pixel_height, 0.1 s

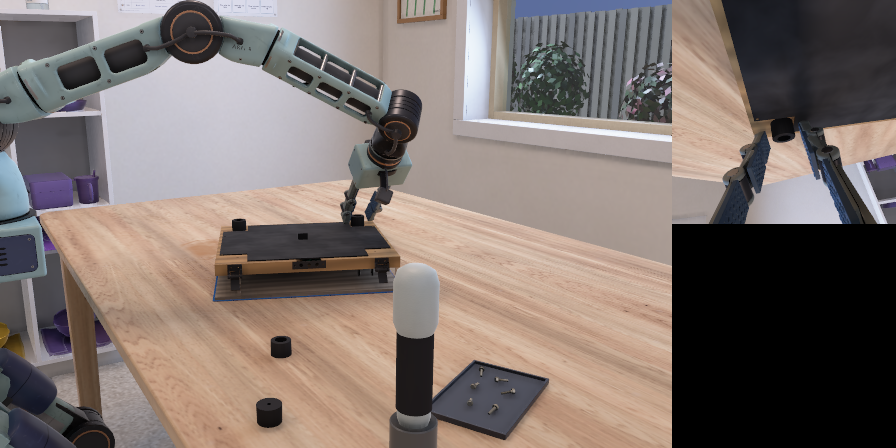R 44 285 1280, -22 72 66, -94 2 -34, 39. Base. Camera 375, 0 24 97, 100 1 0

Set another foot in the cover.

R357204104499500500503
